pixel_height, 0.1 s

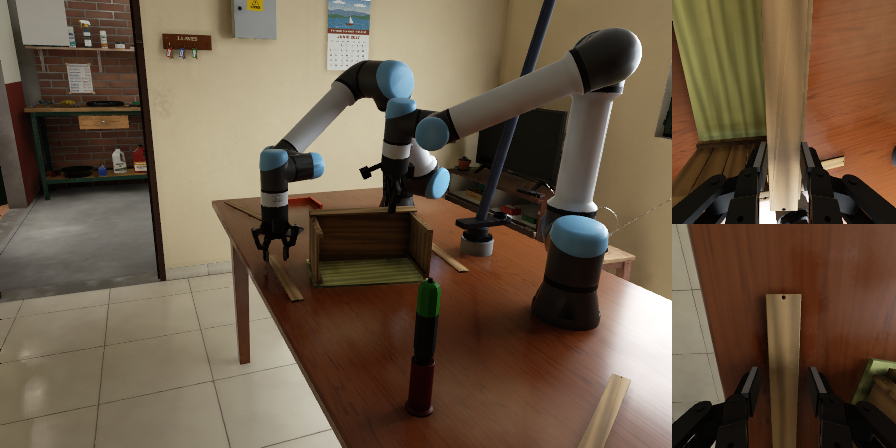R -162 522 1296, 1 100 0, 94 -1 34, 46. L 164 375 1335, -2 98 19, -17 -19 97, 30. Camera 561, 1 31 95, 100 -2 0

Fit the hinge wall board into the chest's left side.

R275253039500500500499 L390204182499500501490
